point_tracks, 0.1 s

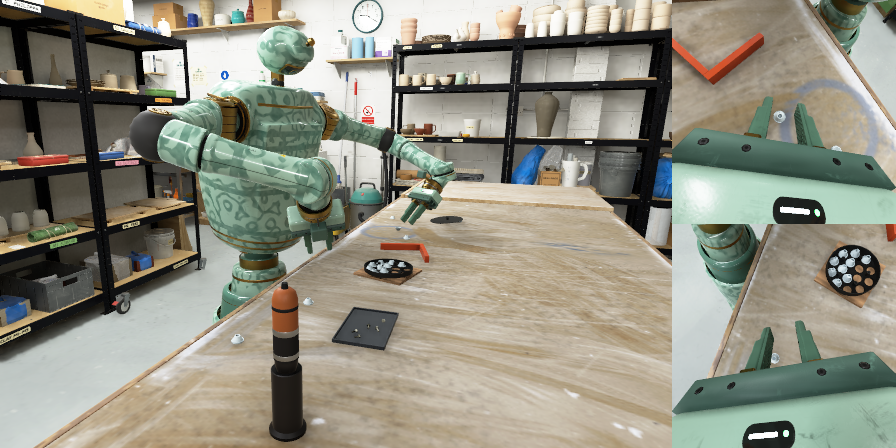R -37 47 962, 3 61 79, 98 -17 9, 32. L 244 -16 1472, -61 77 -17, -48 -19 86, 32. Base. Camera 385, 0 -97 -23
0: (314.5, 209.8, 0.867)
1: (306.6, 246.5, 0.959)
2: (329.9, 242.5, 0.964)
10: (427.9, 191.2, 1.493)
11: (402.7, 217.0, 1.495)
12: (412.2, 219.7, 1.450)
base: (0.000, 0.000, 0.000)

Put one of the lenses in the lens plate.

0: (308.3, 232.8, 0.847)
1: (300.1, 263.6, 0.946)
2: (324.1, 262.4, 0.947)
10: (428.0, 193.6, 1.496)
11: (402.5, 218.9, 1.497)
12: (412.0, 221.8, 1.453)
base: (0.000, 0.000, -0.001)
